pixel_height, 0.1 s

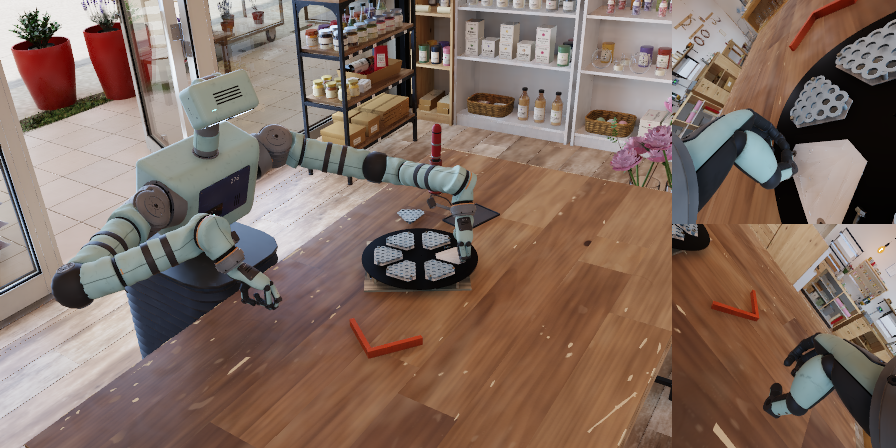R -219 860 1211, 0 100 0, 89 0 -45, 18, tips 14 18 91, 14 60 92, 5 36 62. L 264 970 1535, 0 100 4, -7 -4 100, 0, tips 14 -31 90, 16 -44 92, 5 -37 54. Base. Camera 1007, -3 48 88, 100 7 0

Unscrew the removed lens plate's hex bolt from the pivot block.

R261307147500500500501t500500500i500500500m500500500 L461259036500475500501t501498499i501503498m500500500 B500500500
